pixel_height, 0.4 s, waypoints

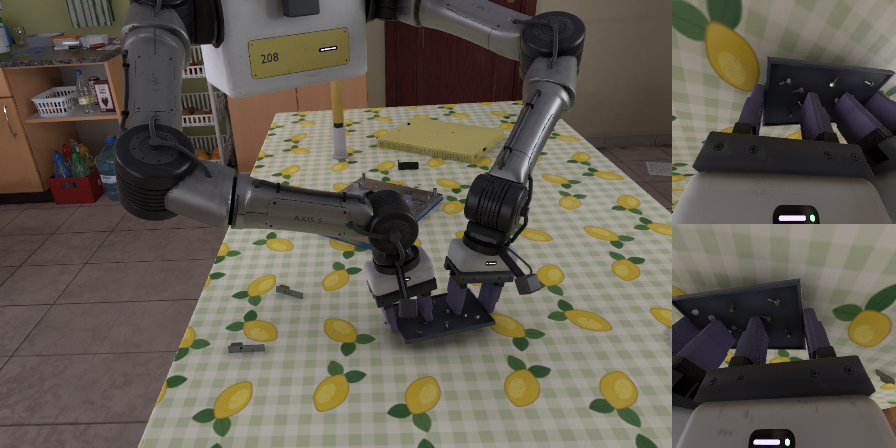R 83 533 690, 16 99 4, -96 17 -21, 46. L 187 529 712, -16 99 -4, -96 -17 -22, 46. Base. Camera 571, -3 47 88, 100 6 0

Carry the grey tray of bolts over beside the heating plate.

R454289047501501494496 L497284045500502505496 B499500500
